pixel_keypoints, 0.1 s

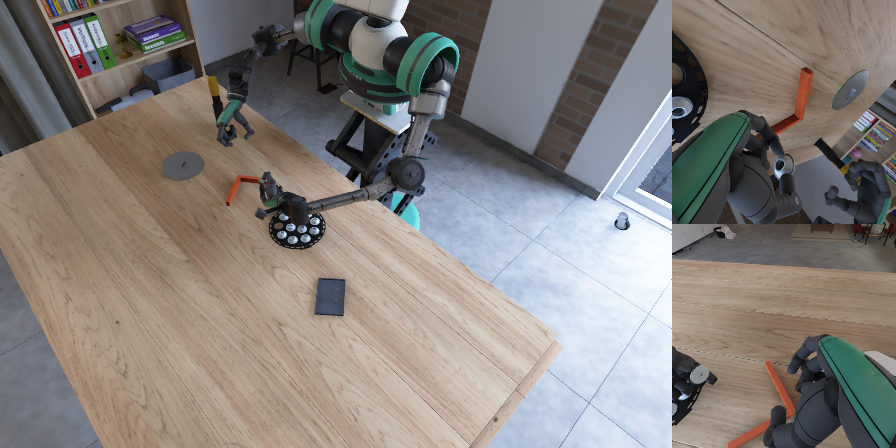R -306 -256 1363, 37 87 32, -80 48 -36, 25, tips 17 19 107, 16 75 107, 7 44 74, -10 40 66, -22 39 60. L -227 -142 1321, -41 -84 37, 32 -51 -80, 13, tips 17 -28 106, 18 -67 108, 6 -45 65, -10 -42 57, -21 -41 52. Base. Camera 1774, 1 -66 -75

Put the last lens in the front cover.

R384315499406364512392374510t500500500i500499500m500500499r500500500l500500500 L437480487428430503426437495t500497499i501504499m500501500r499500500l500500500 B500500500
